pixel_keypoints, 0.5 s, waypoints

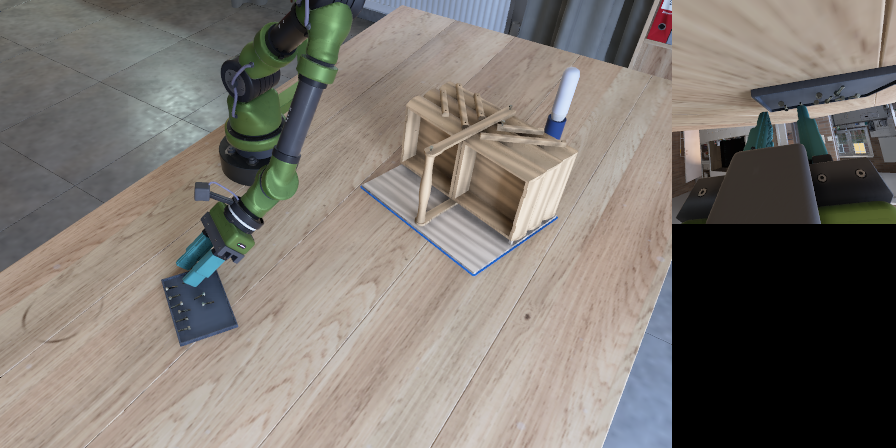R -253 80 987, -71 69 17, 45 62 -65, 32. Camera 1533, 1 -72 -69

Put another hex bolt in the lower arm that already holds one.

R400496505351559496357578509
